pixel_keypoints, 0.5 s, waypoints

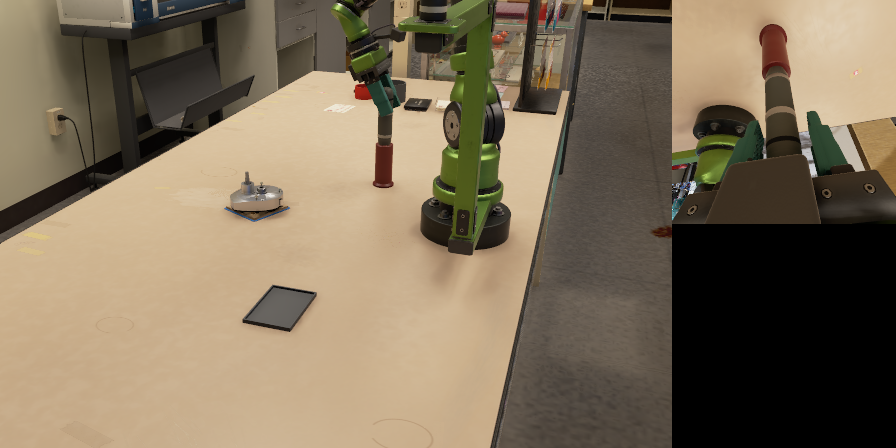R 115 -255 1528, 41 88 24, 34 -39 86, 50. Camera 576, 0 -91 -41

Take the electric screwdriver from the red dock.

R530267508546349508555337508
